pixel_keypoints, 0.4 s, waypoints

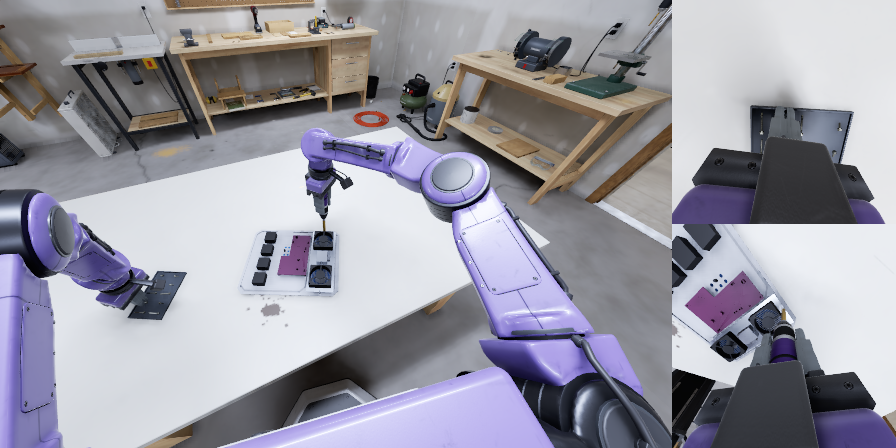R -41 -59 716, 0 65 76, 44 -68 59, 32. L -570 221 650, -26 60 76, 16 -75 65, 2. Base. Camera 653, 0 -66 -75

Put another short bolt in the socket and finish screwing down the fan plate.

R484422491484472505488466479 L286587503308605507300619498 B500500500
